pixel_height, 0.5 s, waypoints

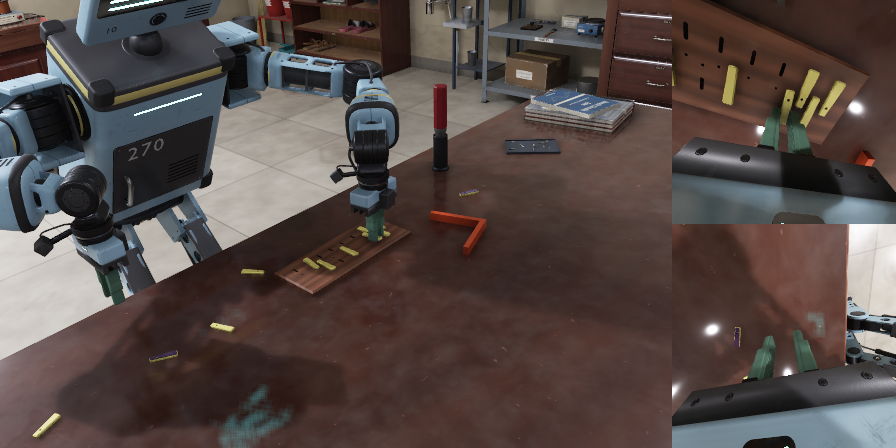R -459 629 944, 0 100 0, -69 0 73, 26. L 31 702 1219, 0 100 0, 61 0 80, 12. Base. Camera 731, -4 48 88, 100 8 0

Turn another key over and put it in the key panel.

L375235023500499500514 B500500500
